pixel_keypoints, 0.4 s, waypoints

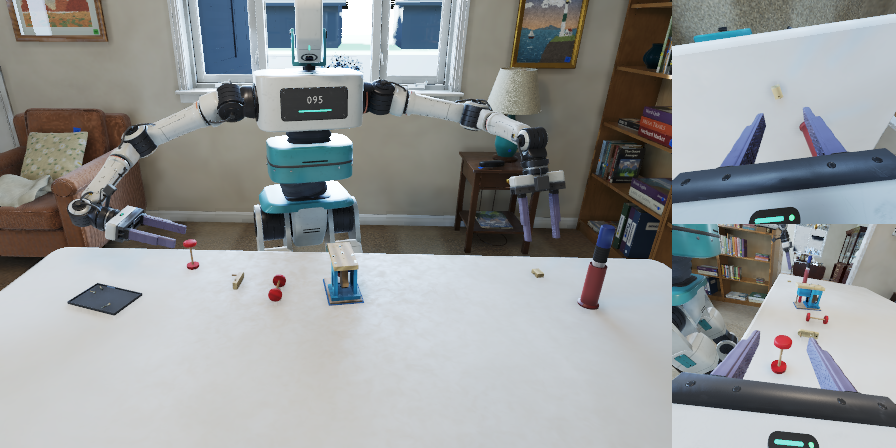R -442 33 1268, 97 24 8, -2 40 -91, 79. L 555 30 1235, 12 99 5, 99 -12 -6, 63. Base. Camera 642, 0 -91 -40

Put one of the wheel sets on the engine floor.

R297500500 L697466515713529527684534508 B500500500
